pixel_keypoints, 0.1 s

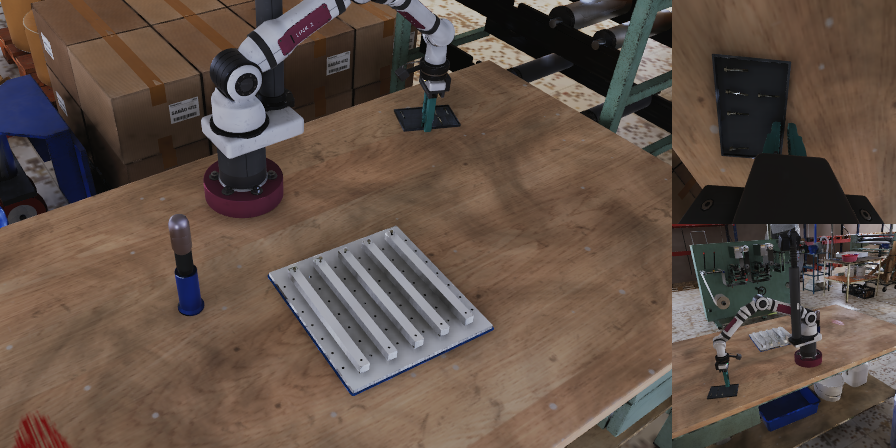R 224 -246 1757, -3 76 65, 20 65 -74, 10. Camera 968, 3 -76 -65

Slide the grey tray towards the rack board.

R595287500587348498590354502
